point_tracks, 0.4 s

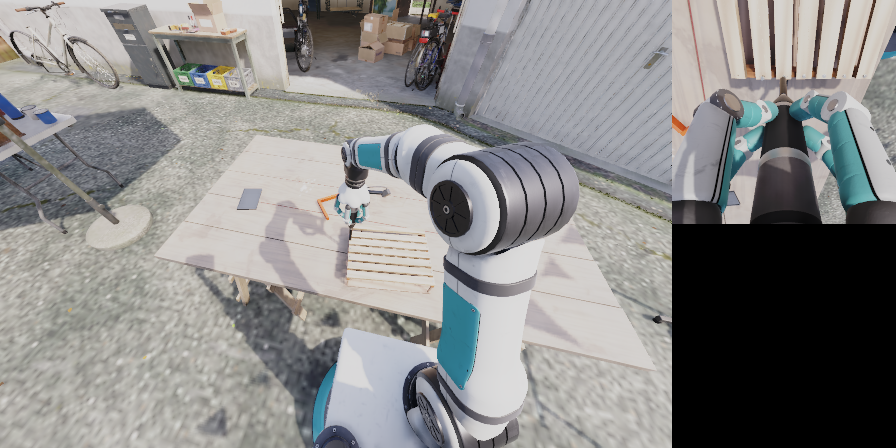R 56 -27 782, 0 64 77, -86 39 -32, 28, tips 0 -23 145, 22 -8 145, 13 18 145, -13 17 144, -21 -7 145. Base. Head 13 51. Camera 1577, 0 -63 -78
0: (353.2, 189.3, 0.690)
1: (356.7, 212.7, 0.790)
2: (345.0, 217.8, 0.775)
3: (0.000, -0.023, 0.145)
4: (0.022, -0.008, 0.145)
5: (0.013, 0.018, 0.145)
6: (-0.013, 0.017, 0.144)
7: (-0.021, -0.007, 0.145)
base: (0.000, 0.000, 0.000)
head: (0.224, 0.893)

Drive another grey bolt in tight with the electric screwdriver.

0: (353.5, 189.9, 0.686)
1: (355.2, 214.0, 0.784)
2: (347.1, 217.7, 0.773)
3: (-0.003, 0.006, 0.126)
4: (-0.015, 0.004, 0.115)
5: (-0.007, -0.013, 0.117)
6: (0.009, -0.014, 0.114)
7: (0.017, 0.005, 0.115)
